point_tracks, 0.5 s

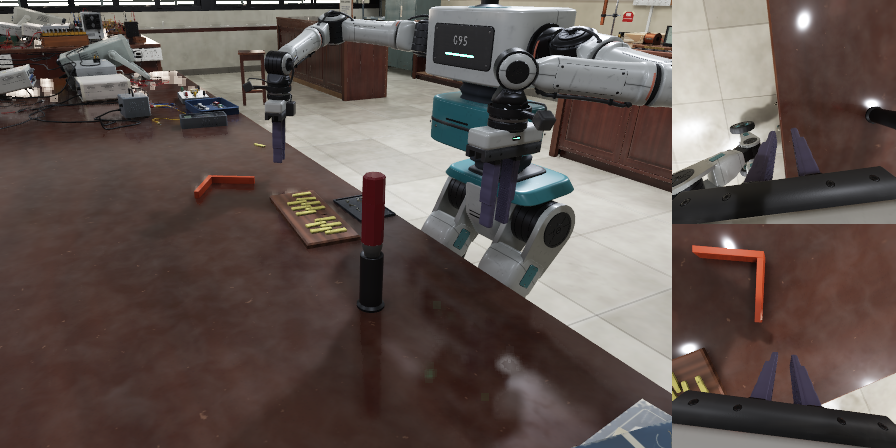R -163 -193 1491, -4 91 41, 14 -40 91, 23. L 285 -12 937, 0 91 41, -88 19 -44, 27. Base. Camera 489, 0 -91 -40
0: (277.9, 114.1, 1.442)
1: (276.4, 158.0, 1.471)
2: (279.9, 153.8, 1.510)
10: (502.2, 152.0, 0.888)
11: (483.5, 219.0, 0.927)
12: (502.8, 214.1, 0.947)
base: (0.000, 0.000, 0.000)

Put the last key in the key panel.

0: (269.9, 106.3, 1.548)
1: (267.7, 147.5, 1.578)
2: (274.2, 143.5, 1.618)
10: (502.2, 151.6, 0.888)
11: (483.5, 218.6, 0.926)
12: (502.8, 213.7, 0.947)
